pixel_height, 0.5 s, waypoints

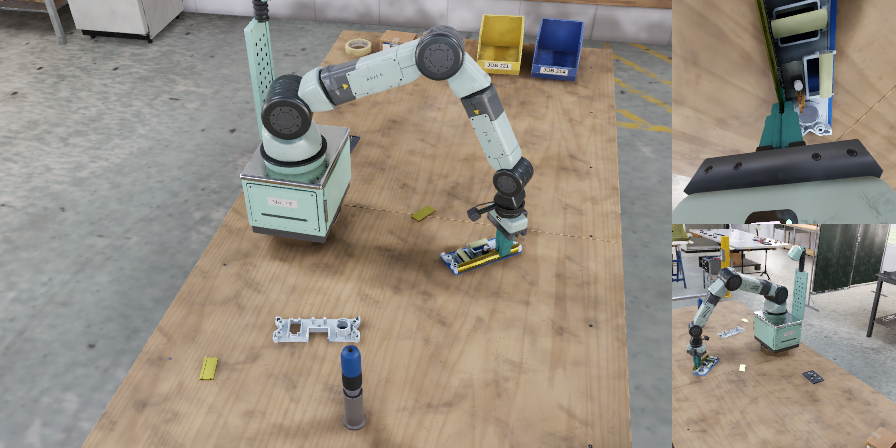R 354 1153 1239, 0 100 -1, -39 1 92, 5. Camera 1183, -3 65 76, 100 5 0

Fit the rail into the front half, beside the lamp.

R502248028500500500495
